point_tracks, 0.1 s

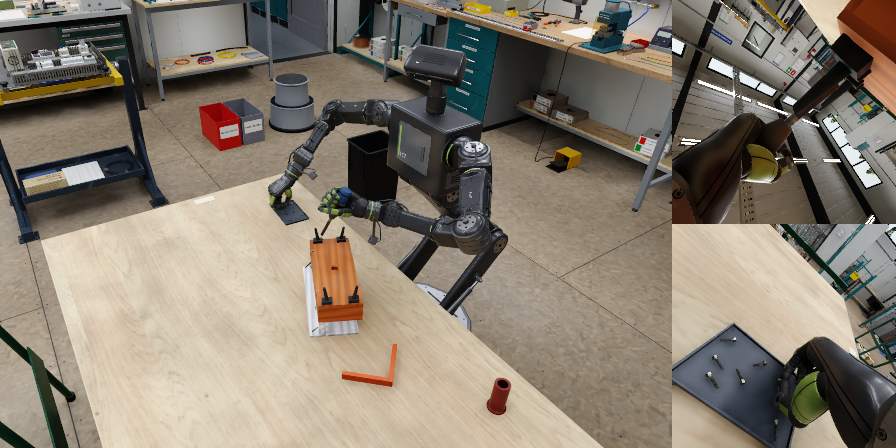R -218 -55 2040, -8 85 52, -82 24 -52, 0, tips 18 40 106, 19 52 108, 7 43 68, -10 40 60, -21 39 54. L -40 -46 1573, -77 12 -63, 59 52 -62, 0, tips 16 -43 124, 17 -53 123, 6 -42 79, -10 -38 76, -23 -36 73. Base. Camera 1103, 2 -83 -56
0: (279.7, 181.3, 1.977)
1: (281.2, 208.3, 2.045)
2: (276.7, 209.5, 2.035)
3: (0.018, 0.040, 0.106)
4: (0.019, 0.052, 0.108)
5: (0.007, 0.043, 0.068)
6: (-0.010, 0.040, 0.060)
7: (-0.021, 0.039, 0.054)
10: (351.6, 204.0, 1.648)
11: (323.5, 209.5, 1.566)
12: (319.7, 206.1, 1.579)
13: (0.016, -0.043, 0.124)
14: (0.017, -0.053, 0.123)
15: (0.006, -0.042, 0.079)
16: (-0.010, -0.038, 0.076)
17: (-0.023, -0.036, 0.073)
base: (0.000, 0.000, 0.000)

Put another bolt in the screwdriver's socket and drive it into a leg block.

0: (279.4, 179.7, 1.974)
1: (281.0, 206.7, 2.042)
2: (276.5, 207.9, 2.032)
3: (0.018, 0.043, 0.104)
4: (0.020, 0.049, 0.106)
5: (0.007, 0.044, 0.066)
6: (-0.010, 0.041, 0.059)
7: (-0.020, 0.040, 0.053)
10: (351.5, 203.9, 1.648)
11: (323.4, 209.5, 1.566)
12: (319.6, 206.2, 1.579)
13: (0.017, -0.056, 0.119)
14: (0.019, -0.041, 0.118)
15: (0.006, -0.043, 0.074)
16: (-0.010, -0.041, 0.066)
17: (-0.021, -0.039, 0.060)
